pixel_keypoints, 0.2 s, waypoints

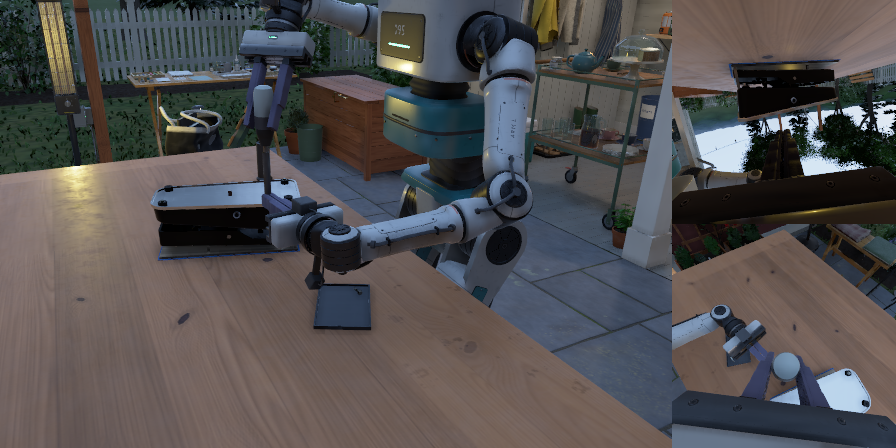R -135 -185 1026, -19 97 -11, -93 -15 35, 37. L -127 -44 1088, -52 -32 79, -85 20 -48, 2. Base. Camera 1282, 0 -92 -38

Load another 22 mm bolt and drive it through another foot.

R439254500430348507421346494 L463494500425466497440462502 B500500500
